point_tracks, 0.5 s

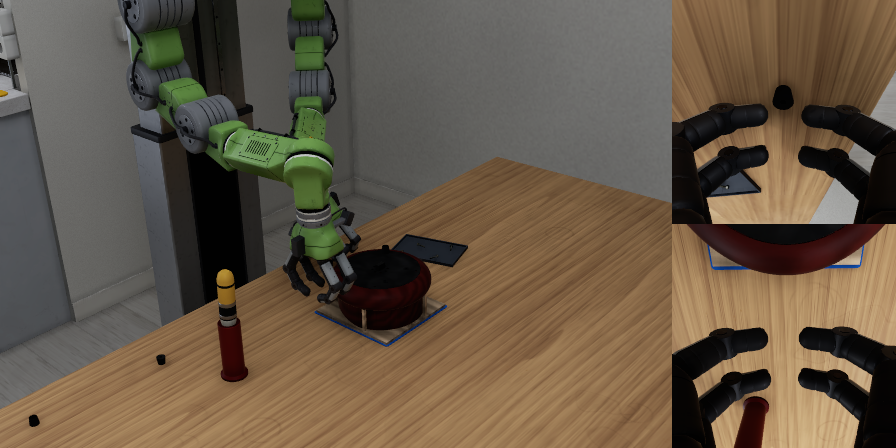R -26 126 1540, 7 88 46, 73 27 -62, 21, tips 19 -19 130, 18 19 131, -18 19 131, -18 -19 131. L -1 64 1853, 26 75 61, -72 -27 64, 23, tips 18 20 130, 18 -19 129, -18 -20 129, -18 20 129. Base. Camera 883, -4 -90 -43
0: (314.9, 234.8, 1.485)
1: (312.2, 290.2, 1.553)
2: (328.9, 297.6, 1.527)
3: (0.019, -0.019, 0.130)
4: (0.018, 0.019, 0.131)
5: (-0.018, 0.019, 0.131)
6: (-0.018, -0.019, 0.131)
10: (319.7, 210.2, 1.780)
11: (327.5, 249.7, 1.867)
12: (341.9, 255.7, 1.839)
13: (0.018, 0.020, 0.130)
14: (0.018, -0.019, 0.129)
15: (-0.018, -0.020, 0.129)
16: (-0.018, 0.020, 0.129)
base: (0.000, 0.000, 0.000)

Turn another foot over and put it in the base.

0: (315.0, 234.7, 1.485)
1: (312.3, 290.2, 1.553)
2: (329.1, 297.6, 1.527)
4: (0.018, 0.018, 0.130)
6: (-0.018, -0.019, 0.130)
10: (320.0, 218.2, 1.787)
11: (327.5, 257.3, 1.874)
12: (342.2, 263.4, 1.845)
14: (0.018, -0.020, 0.131)
15: (-0.018, -0.020, 0.131)
16: (-0.018, 0.020, 0.131)
